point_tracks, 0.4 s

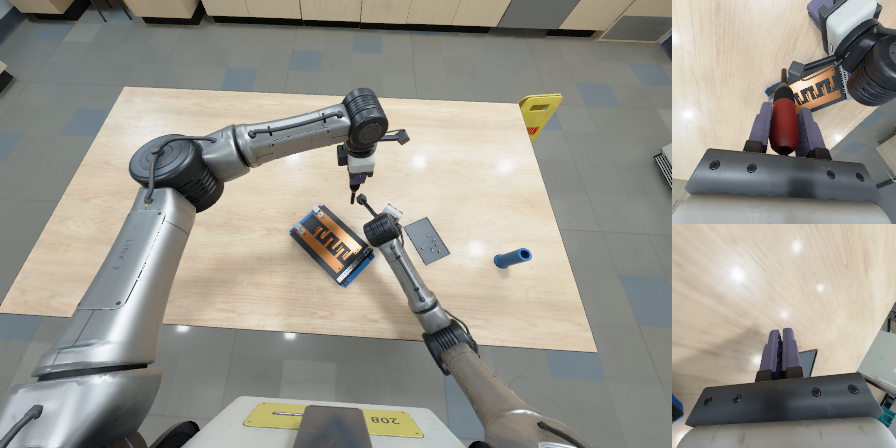R 174 -24 746, 32 -23 92, 51 -78 -37, 3. L 51 -128 567, 0 36 93, 11 93 -36, 30. Base. Camera 737, 0 -36 -93
0: (382.9, 224.4, 0.636)
1: (385.3, 218.5, 0.750)
2: (389.4, 213.1, 0.742)
10: (359.8, 138.4, 0.455)
11: (356.6, 180.7, 0.558)
12: (353.7, 164.1, 0.576)
base: (0.000, 0.000, 0.000)

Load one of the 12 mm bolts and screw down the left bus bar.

0: (366.4, 228.8, 0.642)
1: (374.6, 217.0, 0.748)
2: (374.5, 211.4, 0.741)
10: (359.9, 137.9, 0.454)
11: (355.7, 175.3, 0.563)
12: (354.6, 168.6, 0.570)
